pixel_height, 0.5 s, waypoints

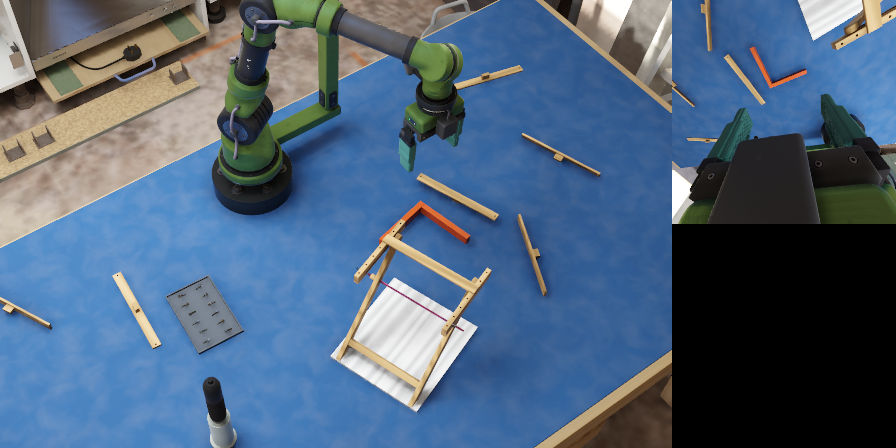R 172 1314 1113, 0 100 0, -82 0 -58, 92. Camera 1605, 0 81 59, 100 0 0

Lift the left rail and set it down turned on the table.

R432191282503484500456
